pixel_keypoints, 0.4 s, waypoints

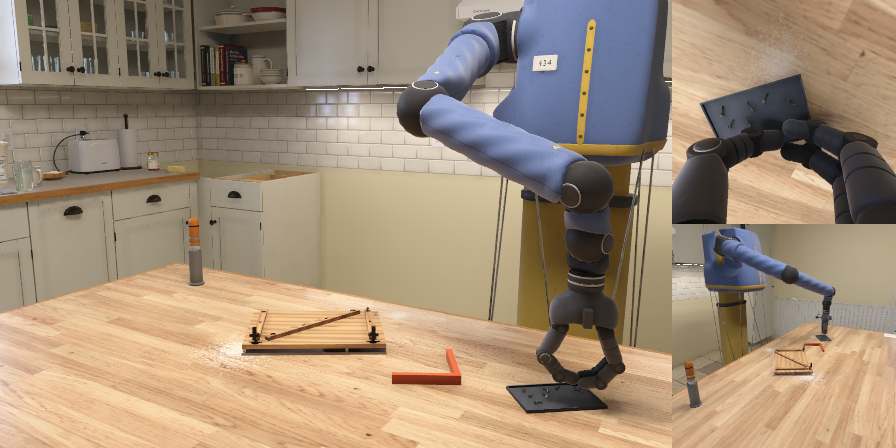R 433 286 1086, 1 98 19, 97 4 -22, 0, tips 0 -11 158, 15 8 160, -15 7 160. Base. Camera 523, 0 -98 -19

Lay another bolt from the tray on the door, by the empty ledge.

R665581565658673562667672567t500501499i500498499m500500500 B500500500
